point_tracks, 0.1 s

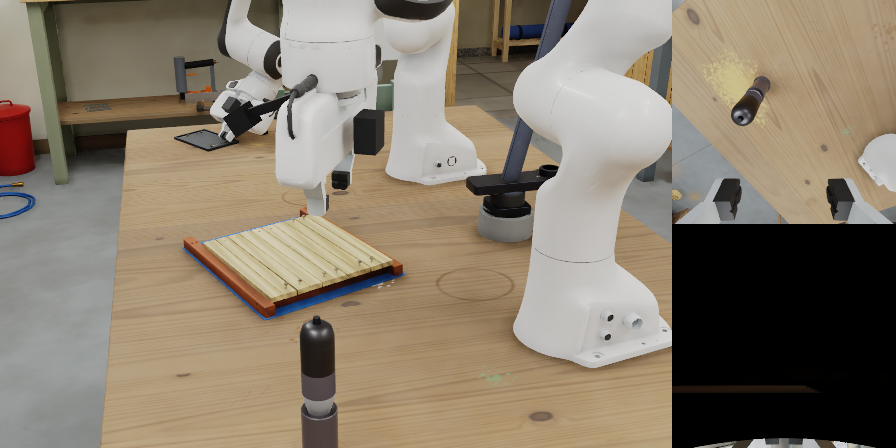R -273 -222 2040, -54 82 -20, 68 28 -68, 6. L -6 -36 825, 2 92 40, 31 -38 87, 60. Camera 625, -2 -92 -40
0: (252.6, 96.5, 2.064)
1: (222.8, 133.2, 2.049)
2: (229.0, 135.3, 2.031)
10: (327.0, 70.1, 0.777)
11: (341.3, 174.7, 0.860)
12: (316.1, 201.7, 0.790)

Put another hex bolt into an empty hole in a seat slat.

0: (253.0, 93.8, 2.061)
1: (223.9, 130.7, 2.044)
2: (228.6, 132.4, 2.030)
10: (327.1, 70.1, 0.777)
11: (341.5, 174.7, 0.859)
12: (316.3, 201.7, 0.790)
